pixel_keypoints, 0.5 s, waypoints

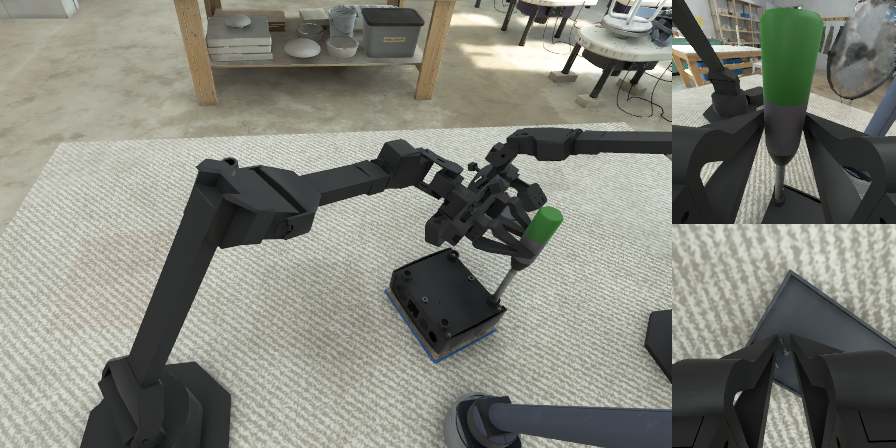R 326 -44 895, -16 58 80, 74 -47 48, 11. L 279 33 541, 72 62 -30, -67 52 -53, 32. Camera 625, 5 -68 -73

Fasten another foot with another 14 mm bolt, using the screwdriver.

R658423499631477502635471496 L623423469690506478700479478
